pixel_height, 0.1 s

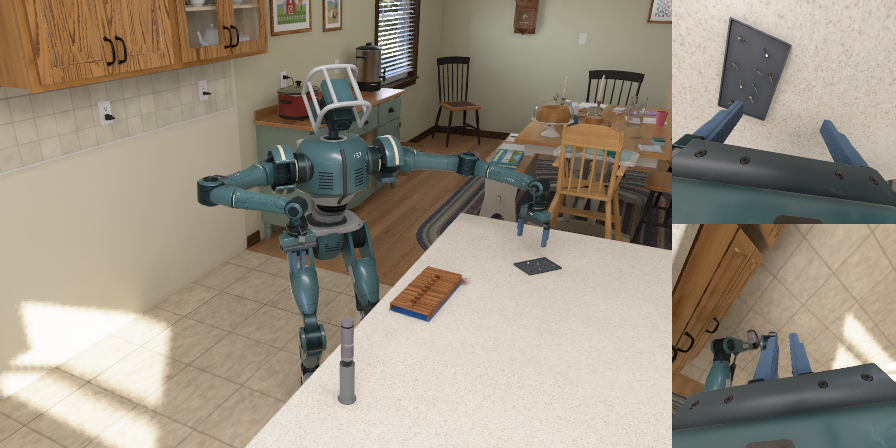R -126 852 1658, 0 100 0, -90 0 -44, 17. L 745 898 1983, 0 100 0, -49 0 87, 108. Base. Camera 985, 0 39 92, 100 0 0

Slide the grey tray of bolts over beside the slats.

R298267132500500500500 L531237087 B488523468
